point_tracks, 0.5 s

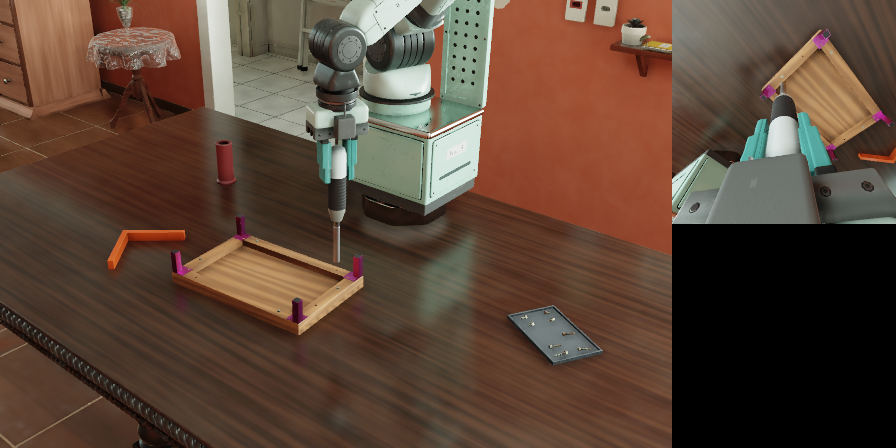R 1 -89 1396, 0 88 47, -94 16 -31, 33. Camera 815, 0 -89 -46
0: (336.1, 105.0, 1.340)
1: (350.0, 169.3, 1.404)
2: (321.4, 173.5, 1.387)

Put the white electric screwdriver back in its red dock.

0: (293.0, 93.3, 1.365)
1: (299.8, 158.3, 1.424)
2: (288.9, 159.8, 1.418)
